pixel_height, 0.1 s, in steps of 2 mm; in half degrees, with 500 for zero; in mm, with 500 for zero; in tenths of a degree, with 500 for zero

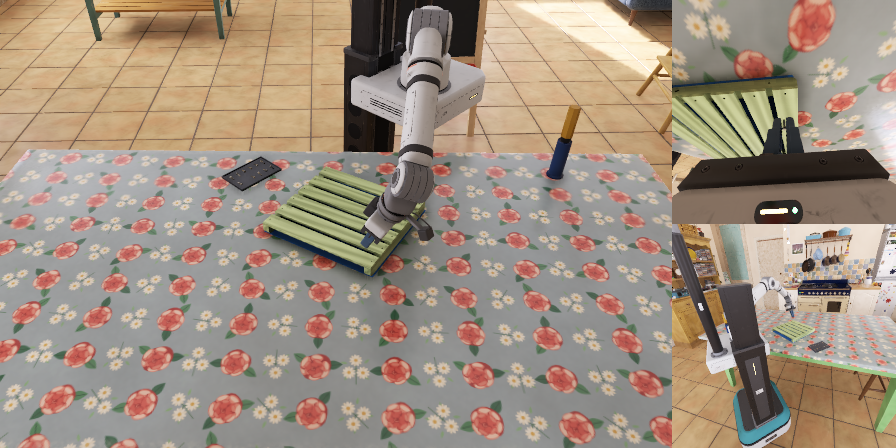R 71 821 931, -34 90 26, -54 4 -84, 6. Base. Camera 1672, 0 64 77, 100 0 0

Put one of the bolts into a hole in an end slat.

R372245423498499504494 B500500500
